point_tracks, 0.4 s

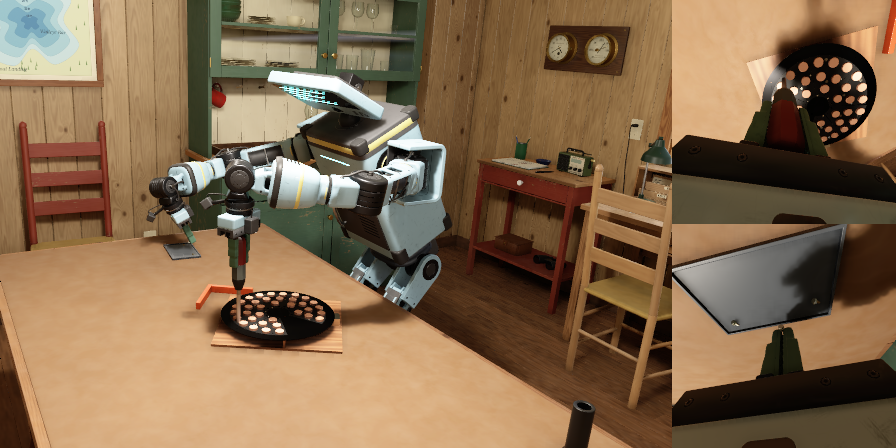R -495 51 2081, 33 82 46, -47 -28 84, 2. L -235 87 1469, -6 95 30, 45 -24 86, 32. Base. Camera 719, 6 -96 -29
0: (174.9, 208.8, 2.026)
1: (191.6, 238.9, 2.072)
2: (190.0, 237.0, 2.091)
10: (238.6, 211.4, 1.434)
11: (244.3, 255.8, 1.492)
12: (231.6, 262.1, 1.447)
base: (0.000, 0.000, 0.000)

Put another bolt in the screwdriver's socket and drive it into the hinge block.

0: (175.0, 208.8, 2.027)
1: (191.7, 238.9, 2.074)
2: (190.1, 237.1, 2.090)
10: (238.7, 210.0, 1.433)
11: (240.5, 256.4, 1.477)
12: (235.6, 258.8, 1.460)
